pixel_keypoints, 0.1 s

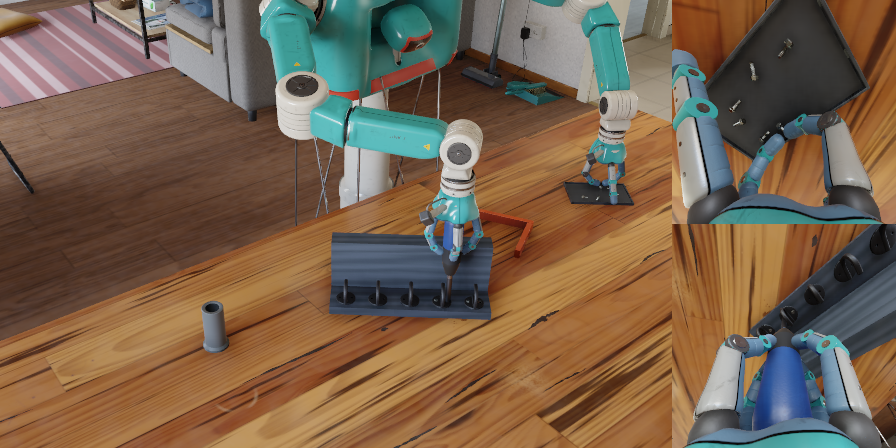R 214 45 1404, 1 84 54, -3 -54 84, 28, tips 0 -20 123, 20 0 122, 0 21 123, -22 0 122. L 654 -96 1881, 0 84 54, -100 0 -1, 5, tips 0 9 111, 97 0 108, 0 -9 111, -96 0 109. Base. Camera 1702, 0 -84 -54

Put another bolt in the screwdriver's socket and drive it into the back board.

R619454502615545506612530497t501532478i459502465m502458465r540502469 L771378501758443501765443501t500500500i500500500m500500500r499500500 B500500500
